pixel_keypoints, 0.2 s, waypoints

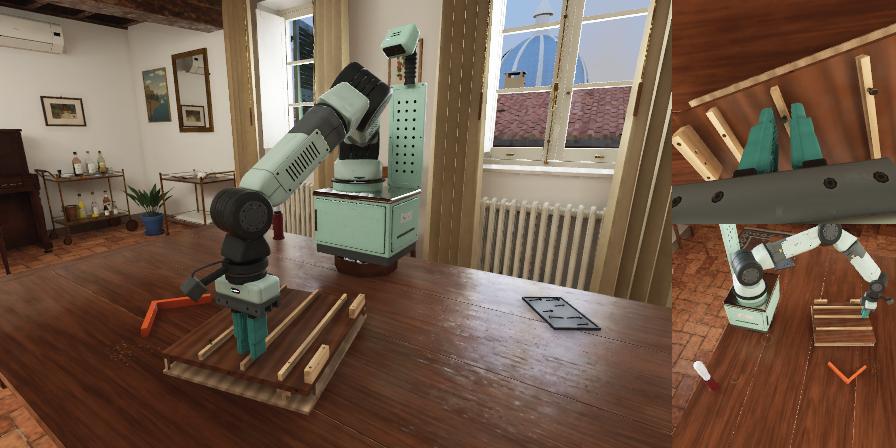R -138 200 594, 1 97 24, -86 -11 49, 17. Camera 406, -1 -97 -24

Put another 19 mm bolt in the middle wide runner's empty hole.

R410570498425676500406668496
